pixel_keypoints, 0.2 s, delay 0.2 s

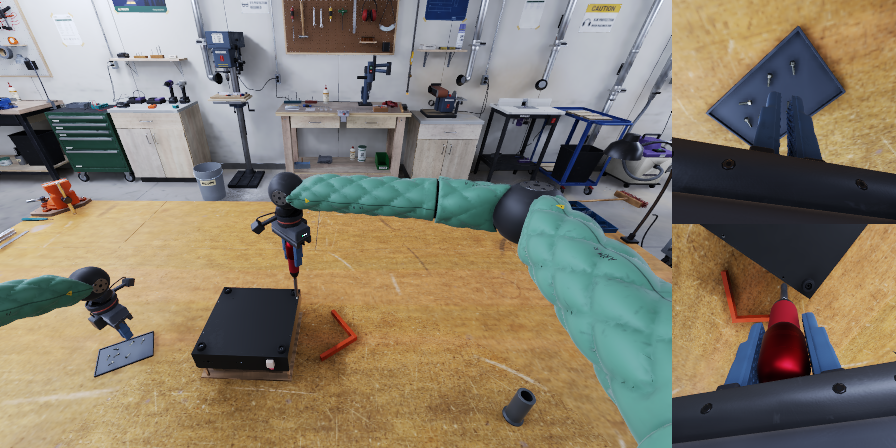R -119 95 805, -1 84 54, -70 -39 59, 35. L -627 328 867, 7 83 55, 89 19 -41, 8. Camera 1574, 0 -84 -54

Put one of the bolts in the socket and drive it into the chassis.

R453497503462556507452546499 L276634523297676521288669521
